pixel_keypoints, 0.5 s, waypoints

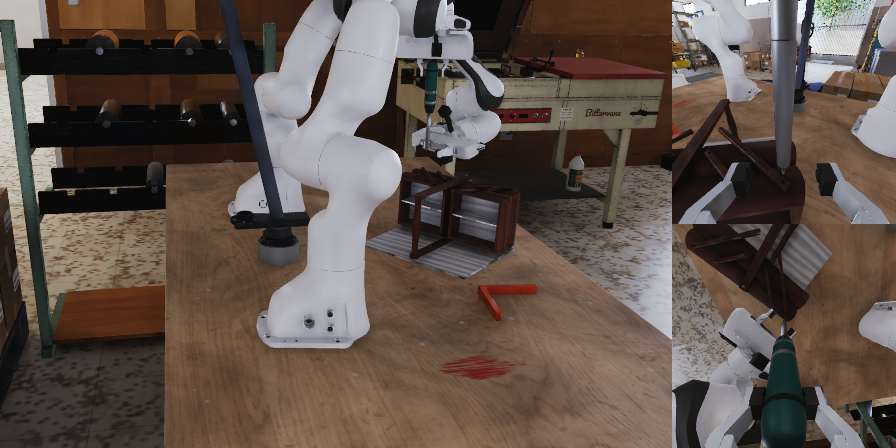R 250 -396 1834, -2 94 34, -100 -4 4, 31. L 254 -200 1913, -73 34 -59, -68 -27 68, 56. Camera 674, 3 -94 -34

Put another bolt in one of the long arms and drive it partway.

R594215503594285504587286503 L619372500
